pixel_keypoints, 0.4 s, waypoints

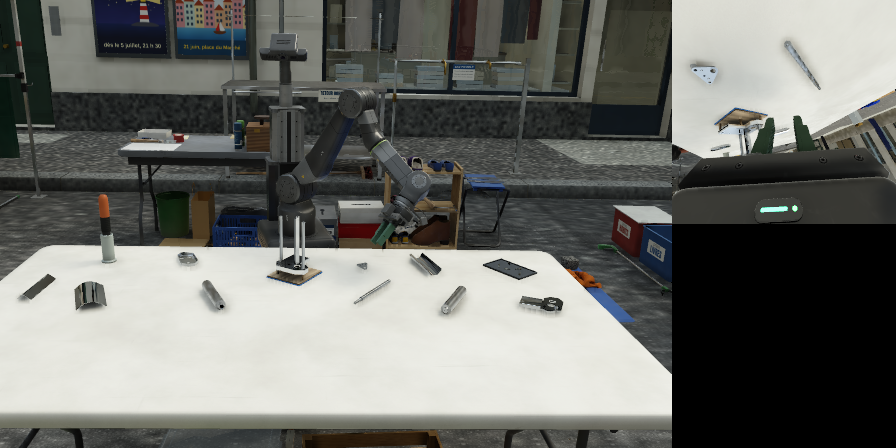R 130 51 1887, -59 78 -20, 43 9 -90, 27. Base. Camera 1518, 2 -95 -31

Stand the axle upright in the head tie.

R567510505544552488556556495 B500500500
